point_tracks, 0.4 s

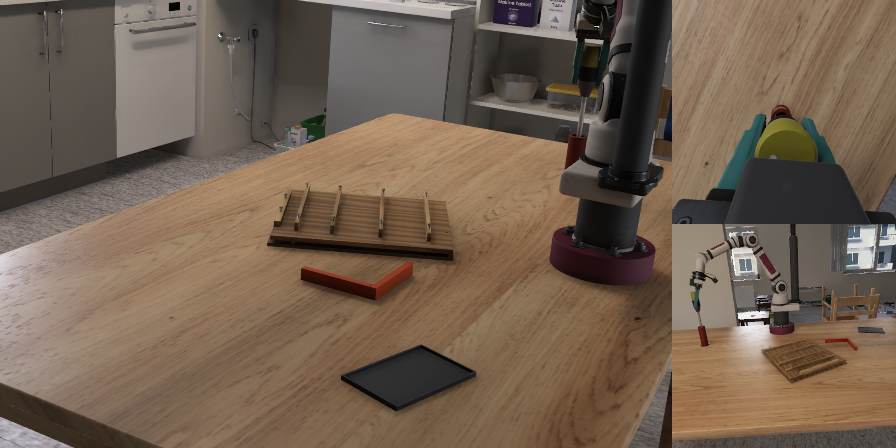R 531 -308 2010, -2 80 60, 99 10 -11, 38. Camera 567, 6 -94 -32
0: (596.2, 24.9, 1.938)
1: (572.2, 76.3, 2.013)
2: (599.9, 78.5, 2.007)

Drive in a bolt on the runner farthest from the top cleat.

0: (598.3, 11.4, 1.929)
1: (576.5, 63.7, 2.004)
2: (599.5, 65.5, 1.999)
